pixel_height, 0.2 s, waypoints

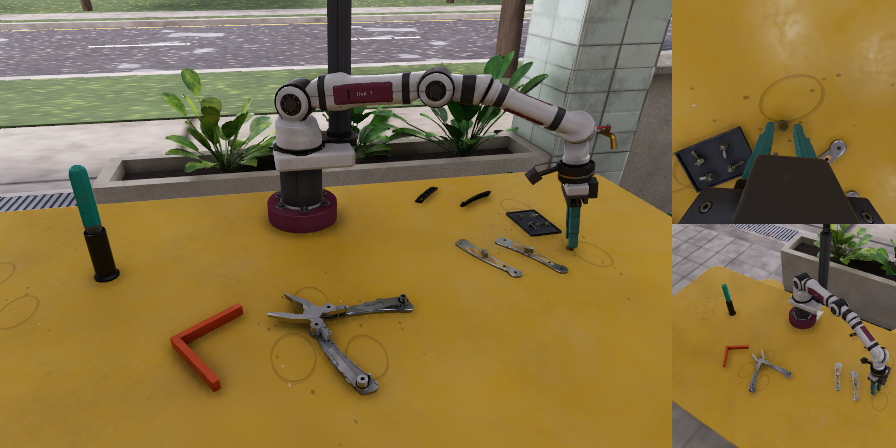R 507 518 884, 17 99 -4, -26 1 -96, 27. Camera 548, 0 48 88, 100 0 0

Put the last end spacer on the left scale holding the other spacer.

R571239022500500500500
